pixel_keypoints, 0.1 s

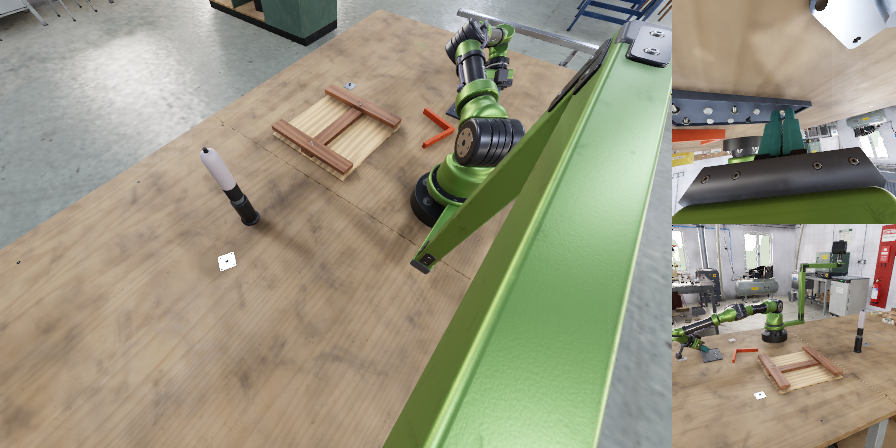R 527 -386 780, 0 97 24, 100 1 -1, 6. Camera 527, 0 -47 -88

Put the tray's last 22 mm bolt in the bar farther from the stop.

R657272498648332499653332499
